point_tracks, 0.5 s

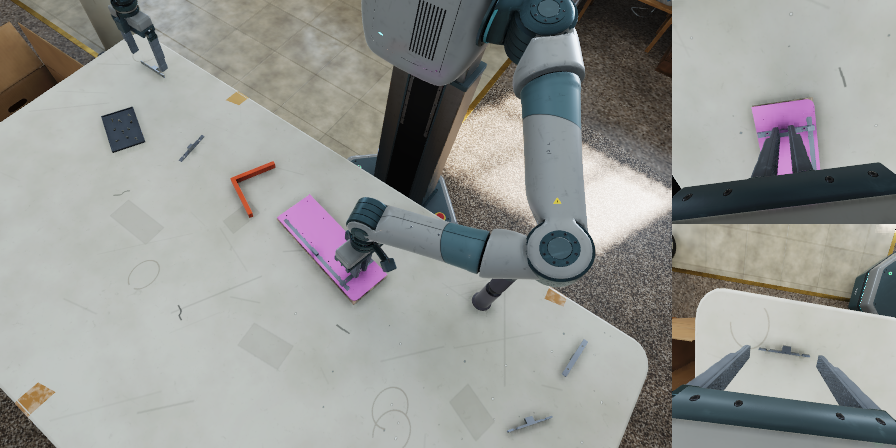R -597 -530 1405, -3 47 88, 81 53 -26, 122. L 56 112 1100, -3 47 88, -75 57 -33, 17. Base. Camera 1056, 3 -47 -88
0: (133.2, 23.7, 1.299)
1: (132.1, 47.0, 1.423)
2: (163.2, 66.3, 1.386)
10: (361.6, 247.8, 0.994)
11: (352.2, 272.4, 1.094)
12: (363.0, 263.5, 1.106)
base: (0.000, 0.000, 0.000)

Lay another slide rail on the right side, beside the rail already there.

0: (135.5, 29.9, 1.314)
1: (133.9, 52.2, 1.438)
2: (164.9, 71.6, 1.402)
10: (361.8, 247.4, 0.993)
11: (354.8, 270.1, 1.095)
12: (360.7, 265.3, 1.102)
